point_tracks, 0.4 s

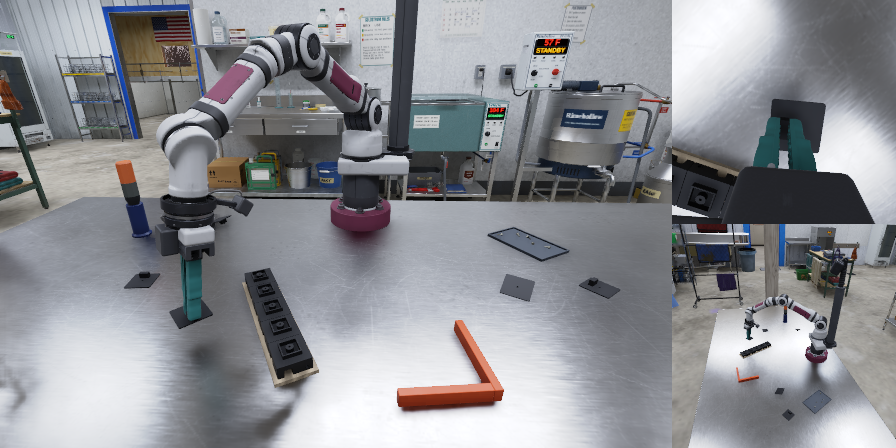R -216 127 506, -11 95 31, -64 -30 71, 7. Camera 1137, -1 -92 -40
0: (189.0, 232.4, 0.470)
1: (194.3, 311.6, 0.497)
2: (188.2, 303.0, 0.516)

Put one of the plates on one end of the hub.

0: (201.0, 222.4, 0.483)
1: (202.2, 298.7, 0.513)
2: (201.6, 289.5, 0.536)
